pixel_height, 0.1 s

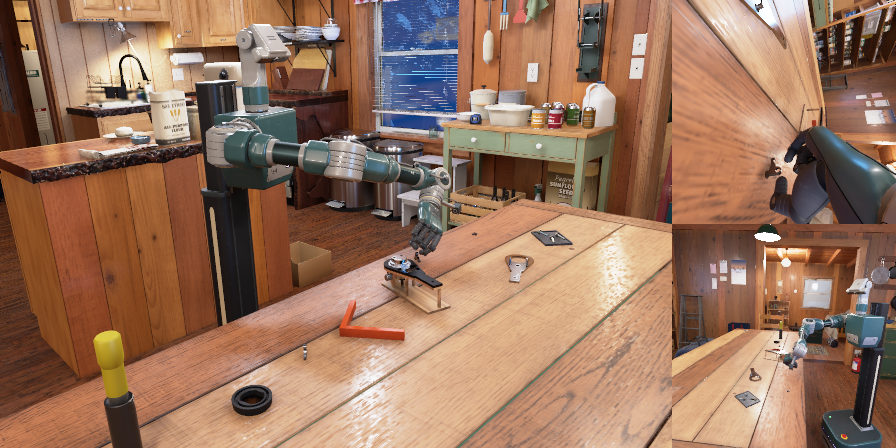R 193 535 1390, -59 79 -18, 30 0 -95, 11, tips 17 28 106, 17 66 107, 6 43 72, -10 40 65, -21 39 58. Base. Camera 558, -1 30 95, 100 4 0

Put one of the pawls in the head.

R414254018499500504501t500499501i500501501m500500502r500500501l500500501 B500500500
